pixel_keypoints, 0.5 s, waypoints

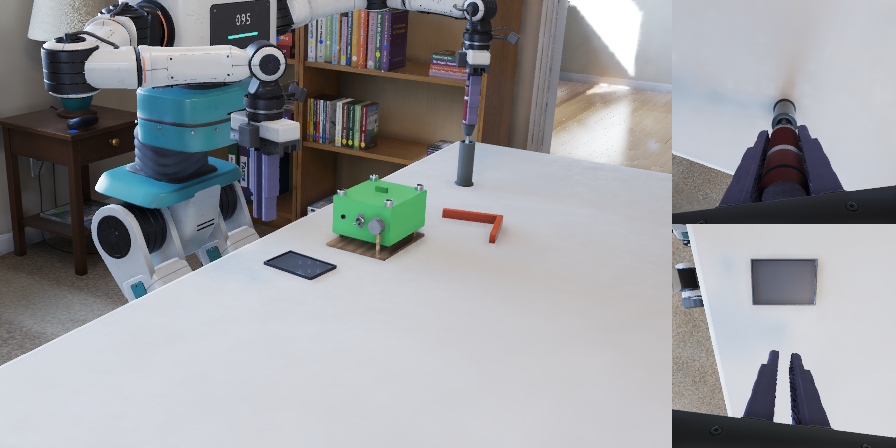R -123 -22 1482, -3 94 34, 70 26 -67, 14. L 327 -259 2084, -3 94 34, 0 34 -94, 34. Camera 615, 3 -94 -34

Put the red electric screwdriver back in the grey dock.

R428379500 L636277503632352511631349495
